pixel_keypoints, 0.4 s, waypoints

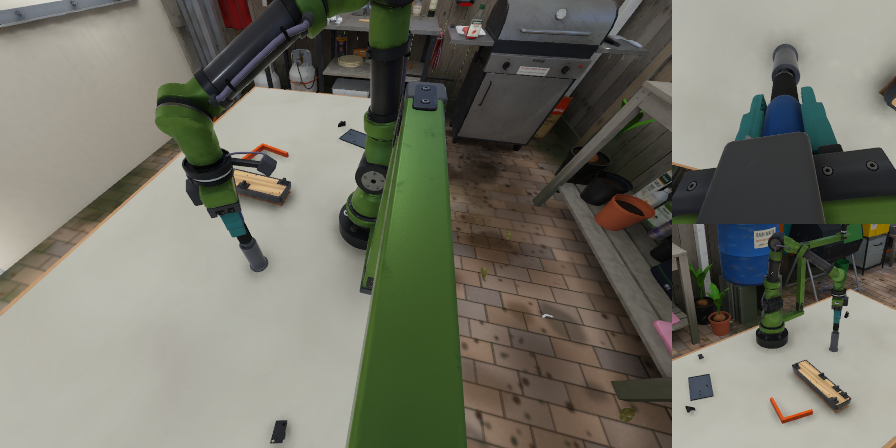R -205 -3 460, -5 64 77, -39 -72 57, 35. Camera 540, 0 -62 -78

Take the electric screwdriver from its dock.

R360375360389470411388459370
